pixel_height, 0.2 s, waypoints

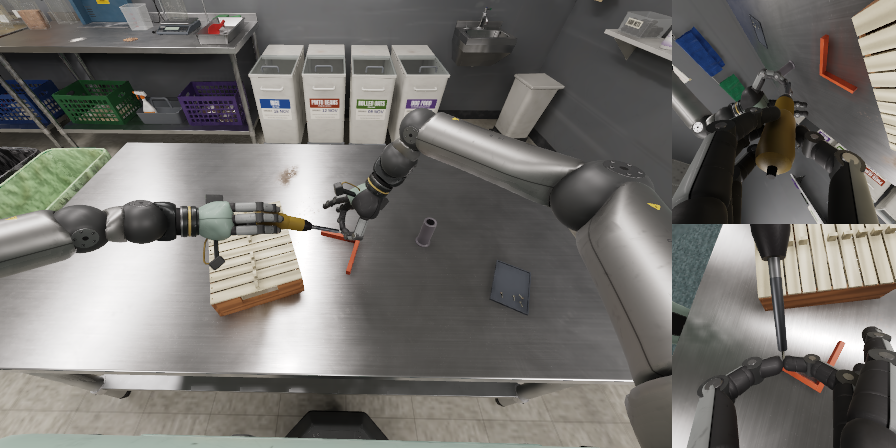R 16 528 440, -51 85 -15, -29 0 96, 0, tips 0 -10 128, 23 90 139, 0 6 130, -23 89 140. L -142 435 393, 86 37 35, -51 72 48, 30, tips 0 20 144, 23 -13 144, 0 -28 146, -23 -14 145. Base. Camera 696, 0 75 66, 100 0 0

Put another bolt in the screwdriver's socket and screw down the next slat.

R344231164500500500511t500495500i500508494m500507500r500506495 L266218269500500500486t500472486i500506498m500531488r500508496 B500500500
